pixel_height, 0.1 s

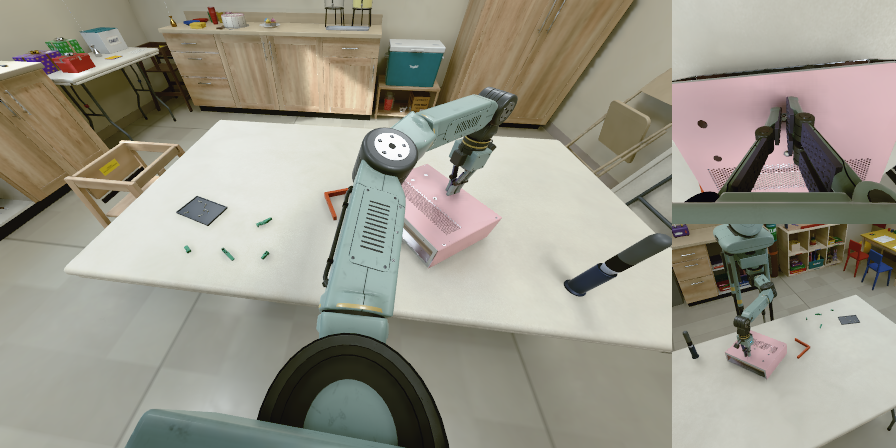R 370 460 555, 0 100 0, 38 0 -92, 5. Base. Camera 574, 0 75 66, 100 0 0

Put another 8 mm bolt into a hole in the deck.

R451187113500500500514
